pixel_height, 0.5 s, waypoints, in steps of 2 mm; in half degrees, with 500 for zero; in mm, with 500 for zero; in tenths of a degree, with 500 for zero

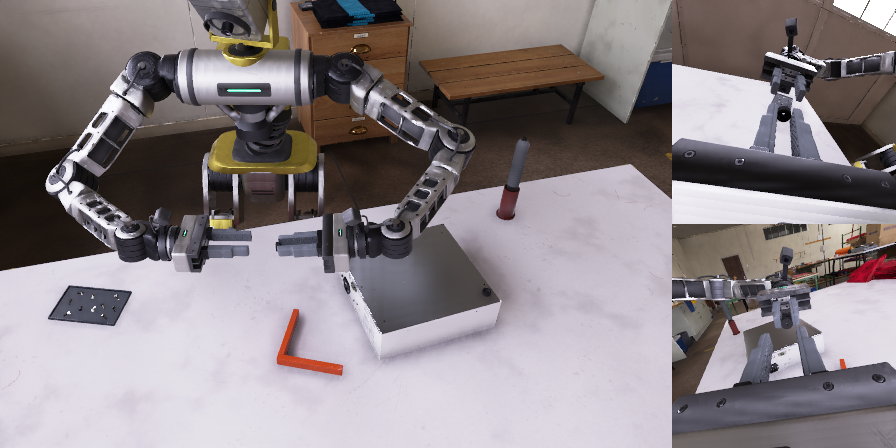R -172 723 791, 100 0 -1, -1 1 -100, 30. L -95 725 787, -100 9 0, -1 -7 100, 17. Base. Camera 1710, 0 65 76, 100 0 0

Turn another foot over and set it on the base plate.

R189251491500500500500 L337263486549477427492 B500500500
